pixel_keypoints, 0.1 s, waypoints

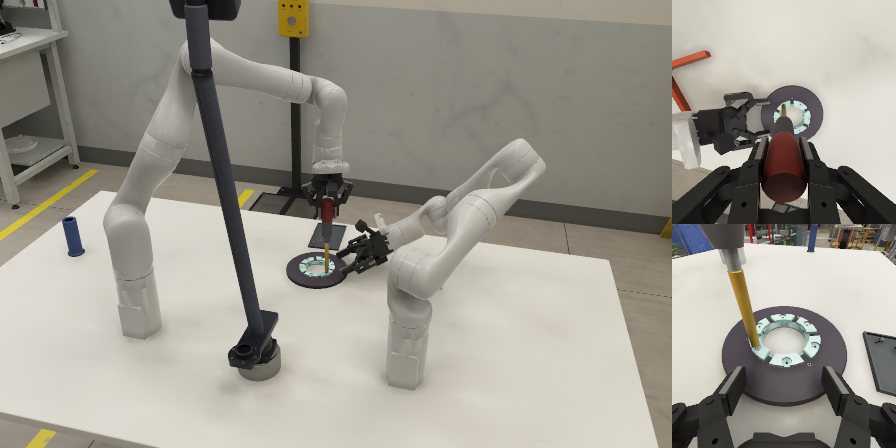R 20 110 1760, -89 44 14, -11 -49 86, 81. L -23 -38 1626, -1 87 49, -99 6 -14, 34. Camera 991, 2 -87 -49

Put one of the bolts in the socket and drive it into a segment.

R543530501508571503504545499 L491417500482478500498477499
